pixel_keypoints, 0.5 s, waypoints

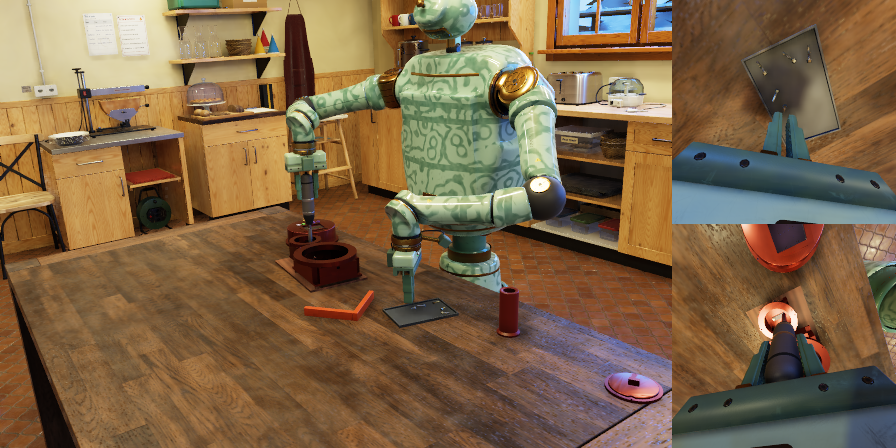R -81 -84 1739, 5 96 29, 97 -12 22, 36. L 170 169 1420, 7 95 30, -28 31 -91, 7. Base. Camera 615, -6 -96 -29

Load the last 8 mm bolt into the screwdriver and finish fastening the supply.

R468396500463458501478456500 L571544505570620503572611507 B500500500
